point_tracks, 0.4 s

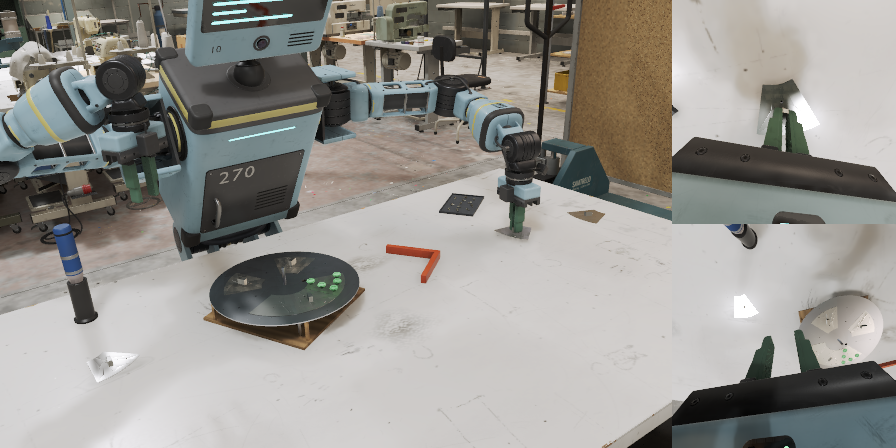R -351 -58 1099, 6 92 40, 50 -37 78, 30. L 456 6 1513, 6 92 39, 35 35 -87, 7. Base. Camera 645, -6 -92 -39
0: (130.7, 127.3, 1.052)
1: (133.4, 195.9, 1.080)
2: (153.7, 186.9, 1.119)
10: (517.9, 180.4, 1.466)
11: (518.4, 227.1, 1.501)
12: (511.9, 223.4, 1.525)
base: (0.000, 0.000, 0.000)

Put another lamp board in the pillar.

0: (130.7, 127.3, 1.052)
1: (133.3, 195.9, 1.080)
2: (153.6, 186.9, 1.119)
10: (514.8, 158.7, 1.439)
11: (514.3, 206.4, 1.477)
12: (510.0, 203.7, 1.495)
